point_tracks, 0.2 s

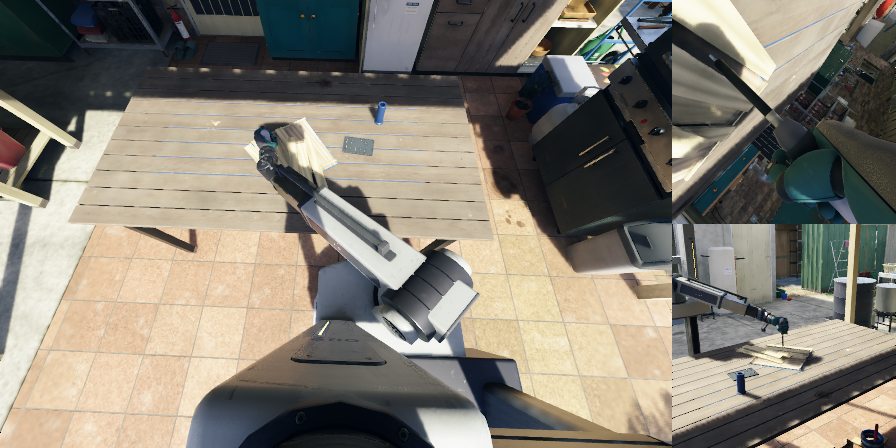R -252 -376 925, 40 -79 46, -91 -29 30, 0, tips 36 65 102, 19 32 74, 5 28 74, -8 26 69, -20 27 70. Base. Camera 884, 0 -36 -93
0: (257.5, 150.5, 0.869)
1: (275.9, 132.3, 0.922)
2: (271.9, 131.5, 0.928)
3: (0.036, 0.065, 0.102)
4: (0.019, 0.032, 0.074)
5: (0.005, 0.028, 0.074)
6: (-0.008, 0.026, 0.069)
7: (-0.020, 0.027, 0.070)
base: (0.000, 0.000, 0.000)

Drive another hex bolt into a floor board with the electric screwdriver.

0: (257.5, 150.4, 0.869)
1: (275.9, 132.3, 0.921)
2: (271.9, 131.4, 0.927)
3: (0.034, 0.069, 0.100)
4: (0.019, 0.032, 0.073)
5: (0.005, 0.029, 0.073)
6: (-0.009, 0.029, 0.052)
7: (-0.018, 0.028, 0.047)
